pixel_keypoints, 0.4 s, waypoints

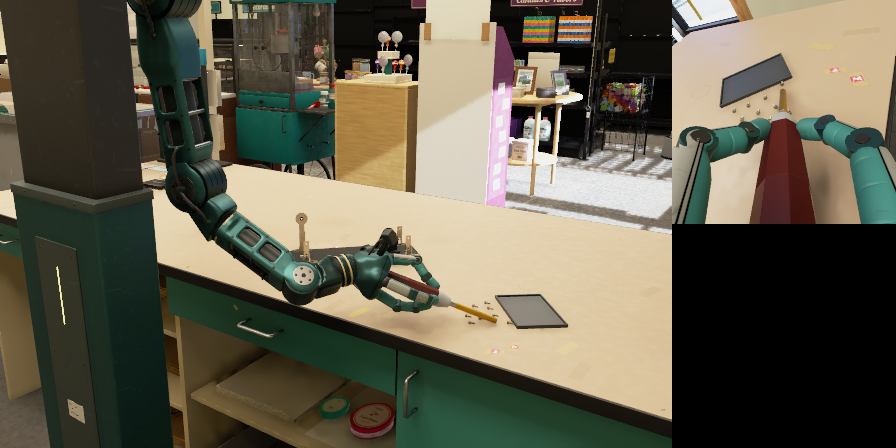R 173 134 1257, 92 38 8, -32 86 -40, 24, tips 0 -21 152, 18 11 152, -16 9 152. Base. Camera 543, -1 -96 -28

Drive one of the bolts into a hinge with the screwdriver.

R534570501594596498590618503t498526485i475489485m525477479
